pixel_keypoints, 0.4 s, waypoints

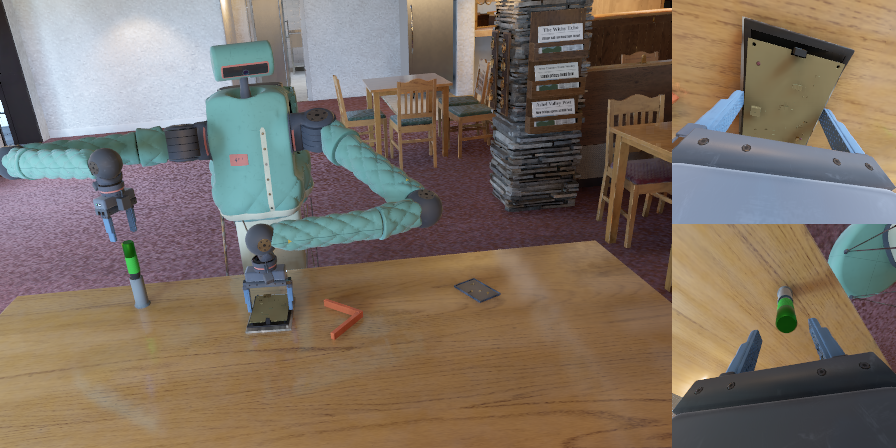R -621 24 1590, 9 92 38, 45 -38 81, 66. L -187 234 1555, 7 92 39, -100 7 2, 106. Base. Camera 828, -8 -92 -38

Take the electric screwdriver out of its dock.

R278453500 L428551493 B500500500
